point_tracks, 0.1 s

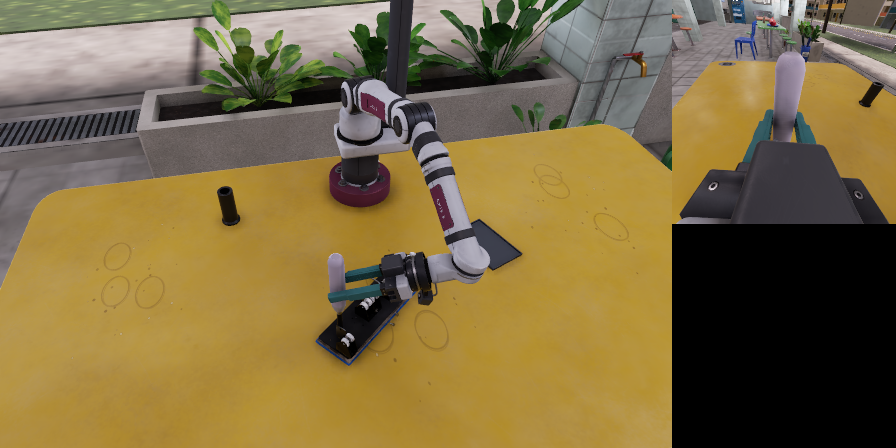R -1 119 898, -94 22 25, 4 -67 74, 29. Camera 860, -2 -73 -68
0: (398.0, 275.3, 0.868)
1: (334.0, 298.1, 0.880)
2: (335.1, 277.4, 0.916)

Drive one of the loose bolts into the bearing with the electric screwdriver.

0: (399.0, 275.3, 0.868)
1: (335.3, 291.8, 0.890)
2: (335.7, 283.5, 0.905)
